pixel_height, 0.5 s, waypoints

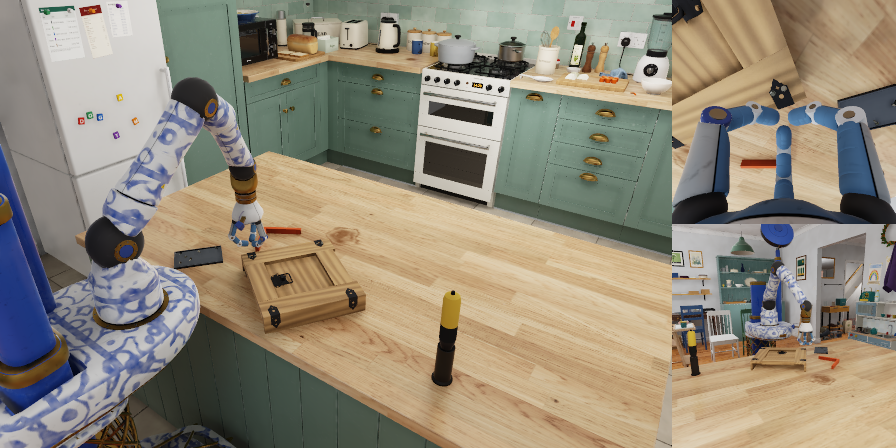R -256 783 1267, 0 100 0, -83 0 56, 13, tips 0 -14 133, 12 7 133, -13 7 132. Base. Camera 868, 0 49 87, 100 0 0

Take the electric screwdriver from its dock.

R249239099500500500501t500500500i500500500m500500500
